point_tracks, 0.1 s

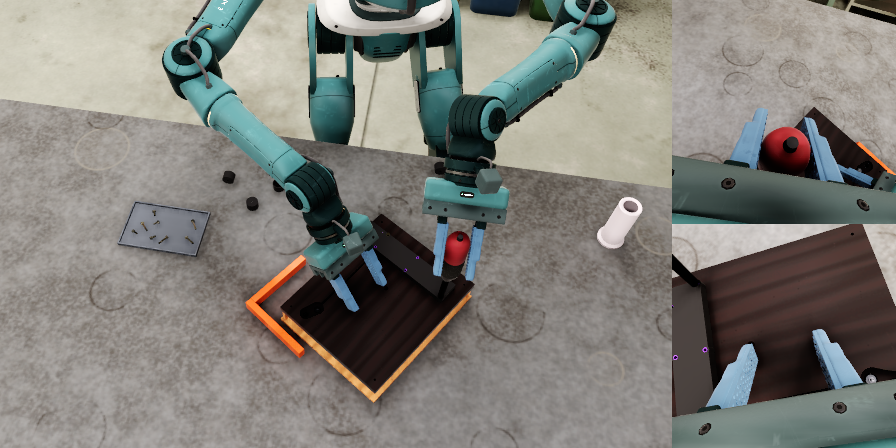R 48 110 1123, 42 79 44, -71 59 -38, 56. L 165 62 950, -12 98 15, -99 -14 9, 33. Base. Camera 1830, 0 -54 -84
0: (333.7, 232.4, 1.070)
1: (380.1, 275.4, 1.138)
2: (348.0, 304.4, 1.108)
10: (466.2, 182.3, 0.932)
11: (434.1, 264.9, 0.953)
12: (472.4, 270.4, 0.948)
base: (0.000, 0.000, 0.000)

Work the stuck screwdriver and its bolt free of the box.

0: (332.1, 238.7, 1.082)
1: (376.4, 280.5, 1.154)
2: (344.4, 309.1, 1.125)
10: (465.7, 185.7, 0.934)
11: (442.8, 269.4, 0.954)
12: (464.5, 272.4, 0.950)
